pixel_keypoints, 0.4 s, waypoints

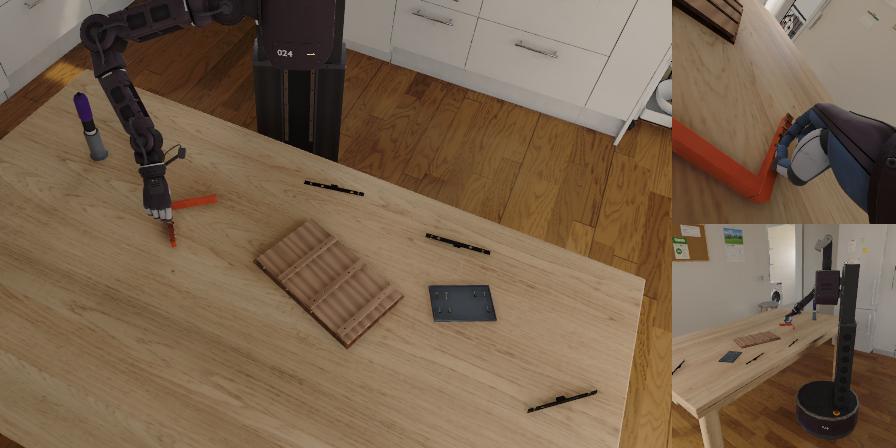R -421 -12 1493, -1 73 69, 28 66 -70, 0, tips 16 34 90, 16 45 91, 6 37 53, -9 36 47, -18 35 43. Base. Camera 1208, 6 -62 -79

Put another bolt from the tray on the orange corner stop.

R324437501t500496500i499504500m500500500r500499501l501500501 B500500500
